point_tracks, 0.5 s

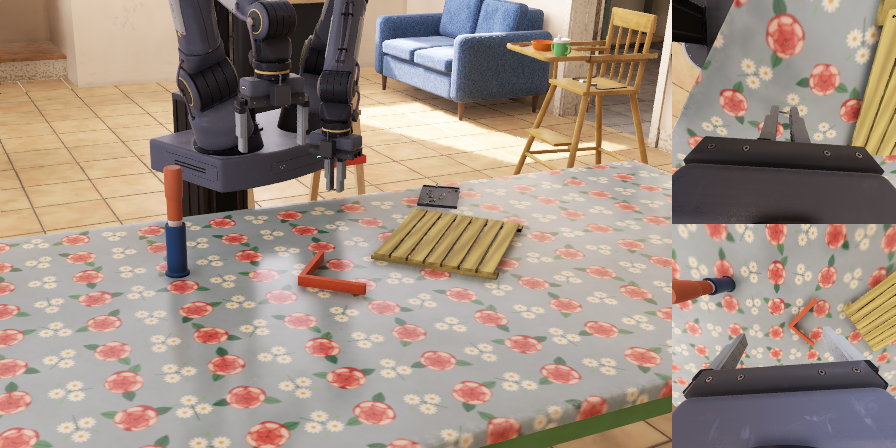R -118 -154 1586, -2 93 36, 87 -16 47, 110. L -2 -87 1914, -2 93 36, 86 20 -47, 16. Base. Camera 1446, 2 -93 -36
0: (271.1, 76.6, 1.543)
1: (239.7, 144.7, 1.556)
2: (302.5, 136.6, 1.616)
10: (335.0, 132.9, 1.871)
11: (340.9, 186.0, 1.906)
12: (327.3, 183.2, 1.923)
base: (0.000, 0.000, 0.000)

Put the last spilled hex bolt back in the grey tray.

0: (271.1, 76.6, 1.543)
1: (239.6, 144.6, 1.556)
2: (302.5, 136.6, 1.616)
10: (379.8, 124.7, 1.913)
11: (384.5, 175.2, 1.959)
12: (371.0, 175.6, 1.954)
